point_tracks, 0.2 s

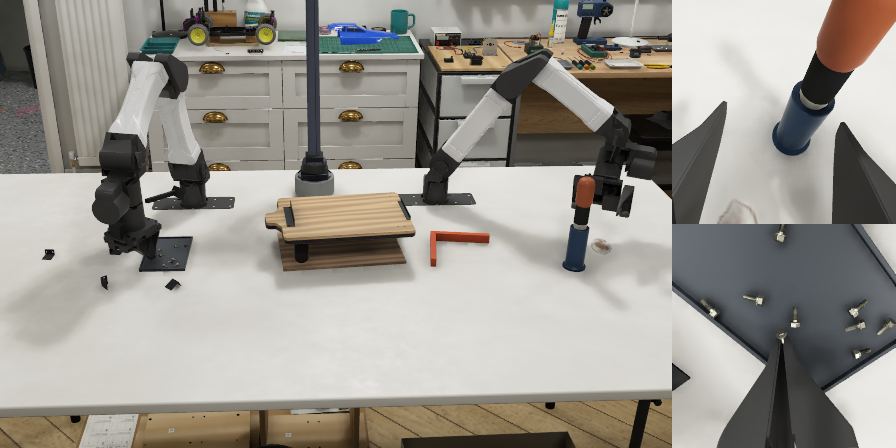R -395 64 1717, 2 88 48, 87 22 -44, 2. L 552 -35 1684, -35 78 -51, -92 -18 35, 75. Camera 835, 0 -90 -44
0: (143.6, 203.0, 1.660)
1: (147.0, 251.6, 1.722)
2: (154.8, 254.1, 1.712)
10: (607.1, 163.6, 1.745)
11: (574.2, 202.4, 1.700)
12: (620.9, 210.2, 1.667)

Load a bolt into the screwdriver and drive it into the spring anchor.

0: (143.6, 203.0, 1.660)
1: (147.3, 251.7, 1.722)
2: (154.4, 254.0, 1.713)
10: (607.0, 163.6, 1.745)
11: (574.1, 202.4, 1.700)
12: (620.8, 210.1, 1.667)
